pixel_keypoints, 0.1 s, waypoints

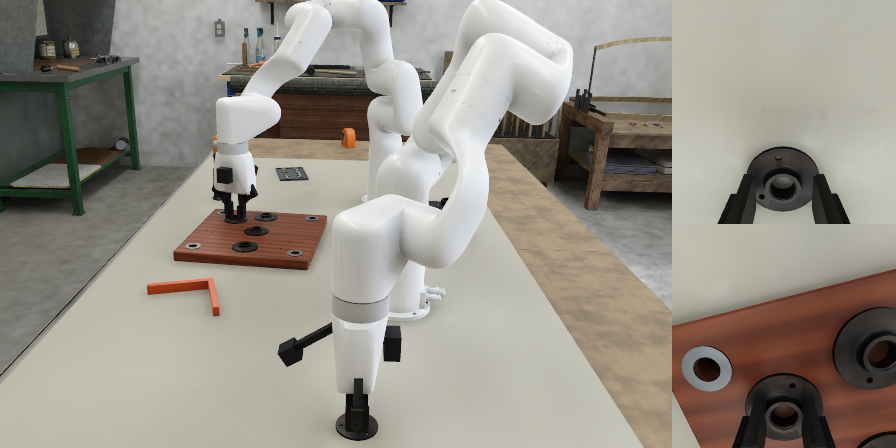R -260 -39 1579, -2 94 34, 93 14 -33, 26. L 29 252 854, -1 94 35, 3 -35 94, 42. Camera 565, 2 -94 -34

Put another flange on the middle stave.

R397409501393475500406479502 L522660501520752501520794501
